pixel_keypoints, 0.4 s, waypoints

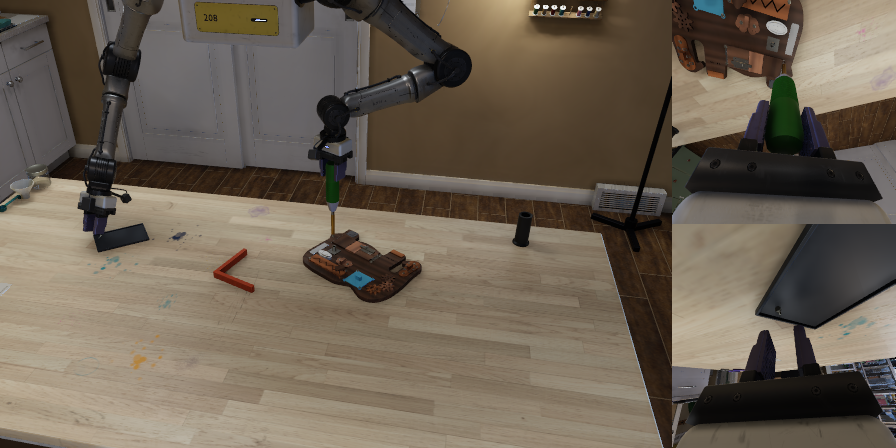R -710 13 1810, -18 98 11, 92 21 -33, 26. L -8 -140 1681, 0 85 53, -77 -34 54, 37. Base. Camera 1780, 0 -85 -53

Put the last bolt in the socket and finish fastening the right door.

R266454506257512504264514507 L496366504493425498499429509
